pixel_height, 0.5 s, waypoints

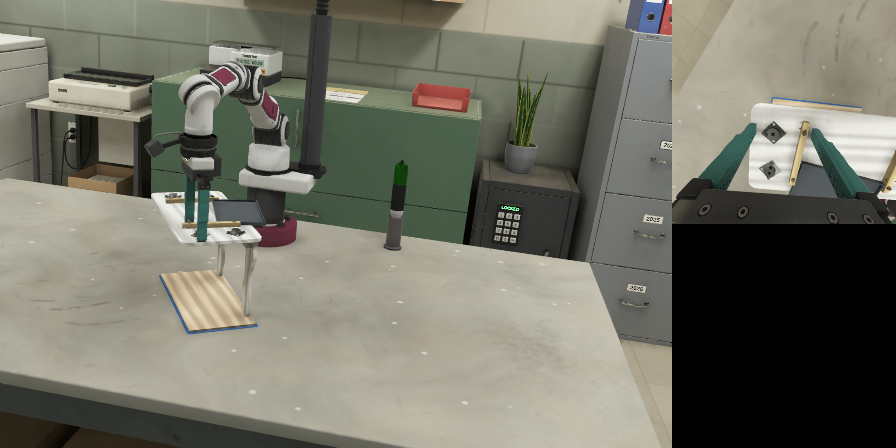R -222 464 1299, 0 100 1, -42 -1 91, 80. Camera 669, 3 32 95, 100 -9 0

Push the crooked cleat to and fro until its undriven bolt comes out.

R195215224500499500496
